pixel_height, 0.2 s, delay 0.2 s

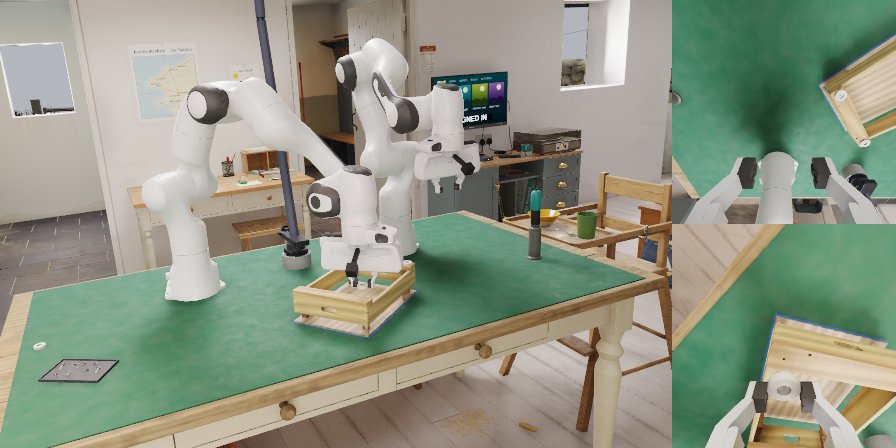R 34 512 1289, 0 100 0, -96 0 28, 27. L 301 349 1572, 0 100 0, -92 0 -40, 48. Camera 650, -2 27 96, 100 6 0

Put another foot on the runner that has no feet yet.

R362283133500500500473 L447186301
